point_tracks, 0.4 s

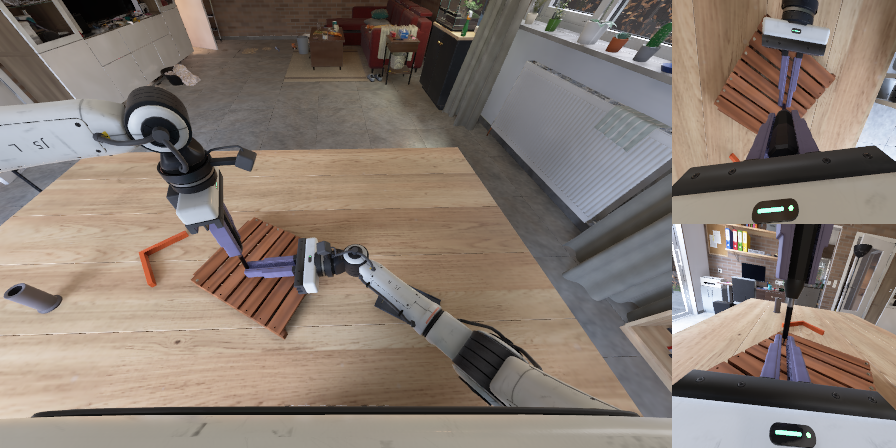R -208 112 555, -99 10 8, -3 -77 64, 10. L -215 40 471, 0 64 77, 31 73 -61, 29. Base. Head 0 50. Camera 581, 0 -64 -77
0: (298.4, 264.1, 0.546)
1: (249.7, 273.7, 0.546)
2: (252.2, 262.8, 0.565)
10: (207.9, 201.1, 0.379)
11: (232.9, 251.5, 0.456)
12: (232.1, 233.3, 0.486)
base: (0.000, 0.000, 0.000)
head: (-0.001, 0.873)

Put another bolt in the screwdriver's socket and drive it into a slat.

0: (300.3, 264.4, 0.547)
1: (251.6, 273.7, 0.547)
2: (254.1, 263.1, 0.565)
10: (207.5, 200.4, 0.378)
11: (232.5, 245.5, 0.463)
12: (232.2, 238.1, 0.475)
